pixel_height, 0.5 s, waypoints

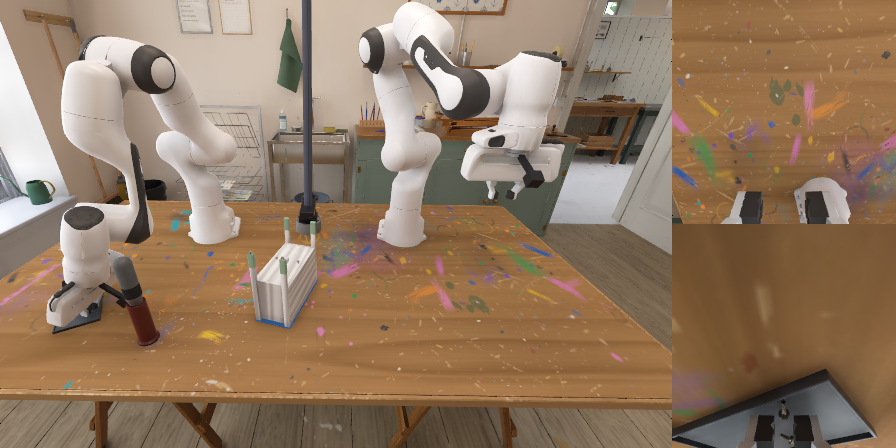R -630 571 625, -30 95 3, -9 0 -100, 12. L 387 261 674, 0 100 -1, -100 0 1, 27. Camera 591, 1 45 89, 100 -1 0

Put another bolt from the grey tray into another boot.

R089308017500501500488 L502193330
